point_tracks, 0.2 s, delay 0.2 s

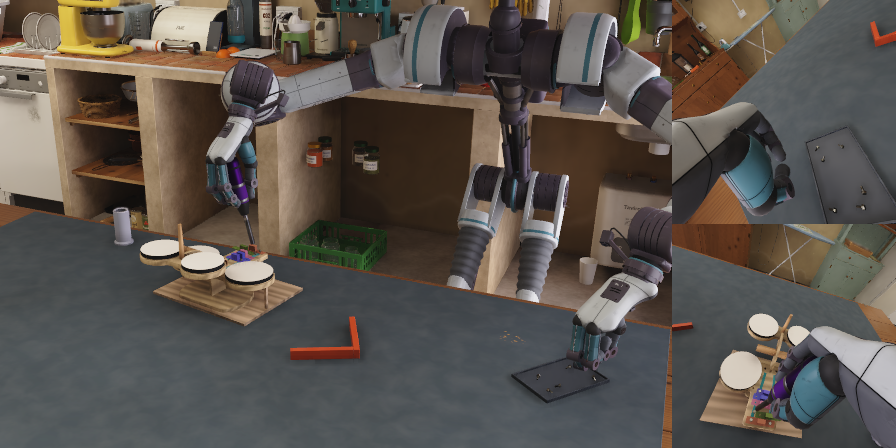R -211 -64 1726, 20 91 36, -72 38 -58, 25, tips 23 35 153, 34 80 154, 9 80 154. L 440 244 1342, -1 93 37, 78 -23 58, 0, tips 24 -44 134, 27 -72 136, 9 -54 93. Base. Camera 1547, 0 -93 -37
0: (225.7, 142.3, 1.682)
1: (247.1, 190.4, 1.739)
2: (231.0, 197.8, 1.713)
3: (0.023, 0.035, 0.153)
4: (0.034, 0.080, 0.154)
5: (0.009, 0.080, 0.154)
10: (601.4, 303.0, 1.297)
11: (595.7, 363.7, 1.347)
12: (588.8, 367.6, 1.336)
13: (0.024, -0.044, 0.134)
14: (0.027, -0.072, 0.136)
15: (0.009, -0.054, 0.093)
base: (0.000, 0.000, 0.000)

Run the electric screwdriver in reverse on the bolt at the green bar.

0: (225.9, 142.4, 1.679)
1: (245.9, 191.9, 1.728)
2: (232.8, 196.0, 1.720)
3: (0.024, 0.058, 0.146)
4: (0.032, 0.068, 0.150)
5: (0.008, 0.069, 0.149)
10: (601.8, 303.0, 1.298)
11: (596.0, 363.6, 1.347)
12: (589.1, 367.5, 1.336)
